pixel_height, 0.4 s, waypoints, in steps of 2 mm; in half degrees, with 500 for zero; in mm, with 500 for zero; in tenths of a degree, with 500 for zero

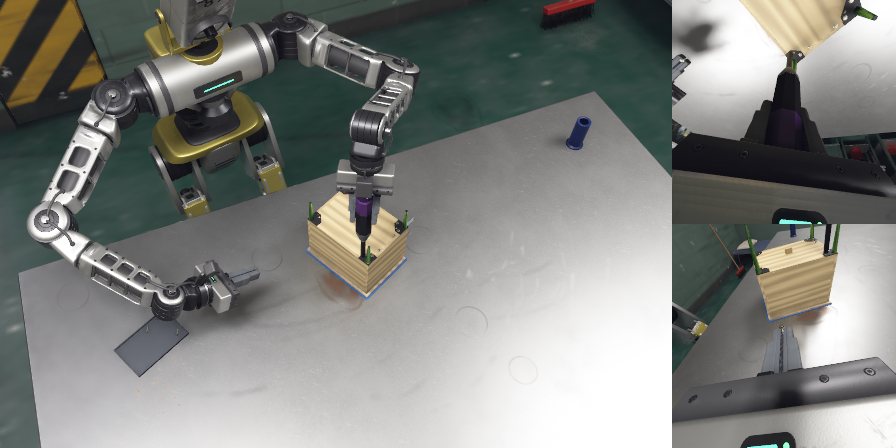R -199 1243 726, 74 39 55, 62 -7 -78, 2. L 47 1079 765, -3 95 -31, 99 -1 -12, 34. Base. Camera 2148, -1 82 57, 100 1 0

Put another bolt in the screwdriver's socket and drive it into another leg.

R269260462517507484498 L363217532501500500490 B500500500
